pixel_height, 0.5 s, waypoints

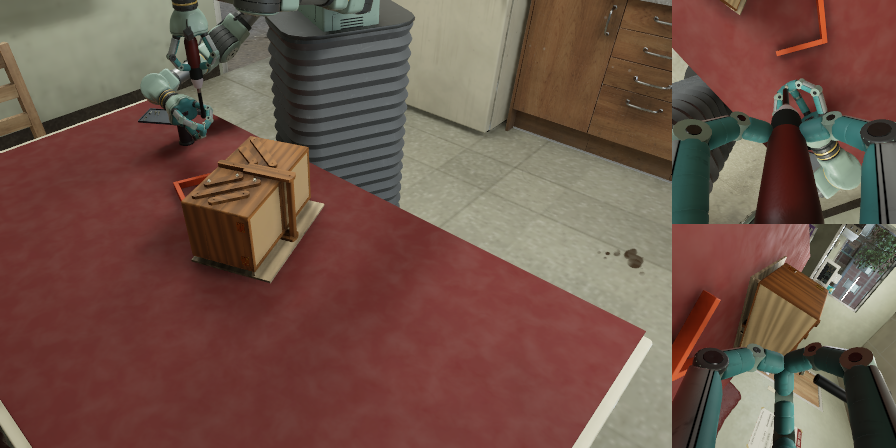R -364 707 1344, 70 20 -68, 14 -98 -14, 0, tips 0 -8 132, 7 4 132, -7 4 132. L -361 536 1351, 1 100 -1, -74 0 -68, 26, tips 0 23 132, 18 -9 132, -18 -8 132. Base. Camera 835, 0 61 79, 100 1 0

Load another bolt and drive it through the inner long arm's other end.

R204129128t500502499i496499498m504498498 L195070292500489501485t500484490i482512484m517511487 B500500500
